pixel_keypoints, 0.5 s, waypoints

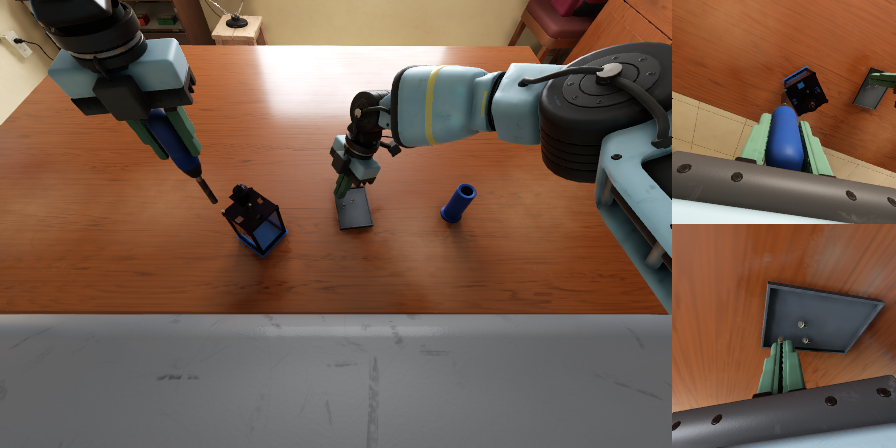R 10 -76 634, -30 62 73, 51 75 -43, 2. L -216 -105 364, 0 51 86, 99 -15 9, 31. Base. Head 0 60. Camera 1296, 0 -50 -87

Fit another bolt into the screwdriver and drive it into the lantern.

R528390438503450442508455456 L271254444347394456331397464 B500501500 E499499
